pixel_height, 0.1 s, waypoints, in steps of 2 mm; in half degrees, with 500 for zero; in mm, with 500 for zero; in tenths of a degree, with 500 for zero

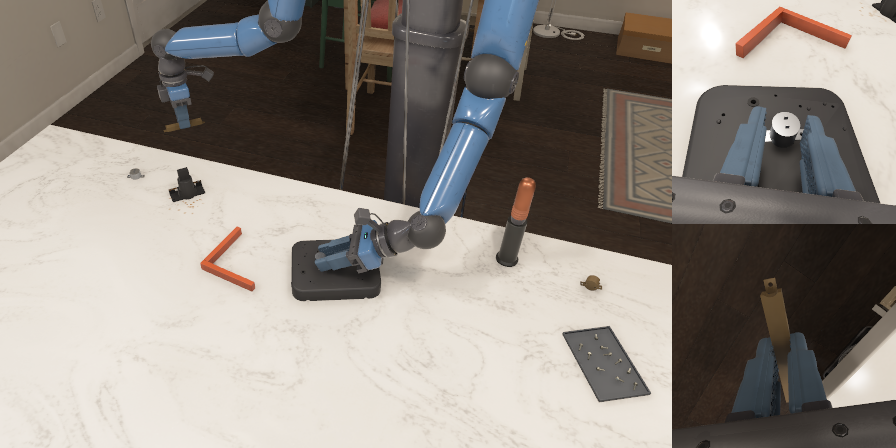R -421 872 1368, 0 100 1, 41 0 -91, 13. L -26 864 842, -88 47 13, 15 1 99, 31. Base. Camera 1674, 0 68 74, 100 0 0

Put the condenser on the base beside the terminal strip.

R185122404499499500487 L324254409500499499500 B500501500
